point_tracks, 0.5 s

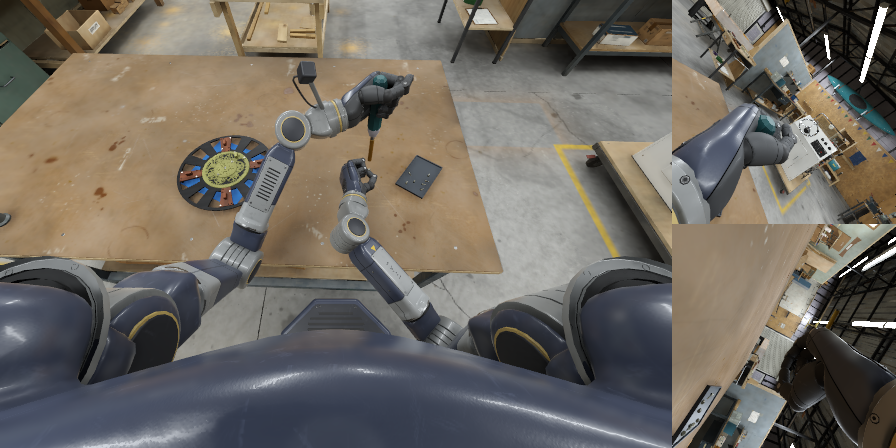R 96 -149 619, 72 -50 48, -68 -66 32, 0, tips 17 41 106, 19 54 107, 7 45 63, -10 43 56, -22 42 51. L 146 -238 419, 96 22 -17, -26 90 -34, 0, tips 35 -65 102, 20 -39 66, 5 -38 67, -9 -33 62, -22 -32 60. Base. Head 0 64. Camera 1350, 0 -44 -90
0: (339.1, 187.6, 0.561)
1: (372.5, 171.2, 0.615)
2: (367.2, 166.9, 0.622)
3: (0.017, 0.041, 0.106)
4: (0.019, 0.054, 0.107)
5: (0.007, 0.045, 0.063)
6: (-0.010, 0.043, 0.056)
7: (-0.022, 0.042, 0.051)
10: (350.7, 88.0, 0.439)
11: (412.3, 99.6, 0.416)
12: (413.8, 92.0, 0.422)
13: (0.035, -0.065, 0.102)
14: (0.020, -0.039, 0.066)
15: (0.005, -0.038, 0.067)
16: (-0.009, -0.033, 0.062)
17: (-0.022, -0.032, 0.060)
base: (0.000, 0.000, 0.000)
head: (0.001, 1.111)

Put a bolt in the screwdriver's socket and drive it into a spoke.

0: (337.7, 186.0, 0.563)
1: (370.9, 169.5, 0.618)
2: (365.6, 165.3, 0.624)
3: (0.020, 0.055, 0.097)
4: (0.022, 0.041, 0.098)
5: (0.006, 0.045, 0.063)
10: (352.4, 91.7, 0.442)
11: (413.6, 103.9, 0.420)
12: (415.1, 96.3, 0.426)
13: (0.034, -0.068, 0.100)
14: (0.021, -0.046, 0.056)
15: (0.005, -0.045, 0.056)
16: (-0.011, -0.044, 0.054)
17: (-0.022, -0.041, 0.047)
head: (-0.001, 1.110)
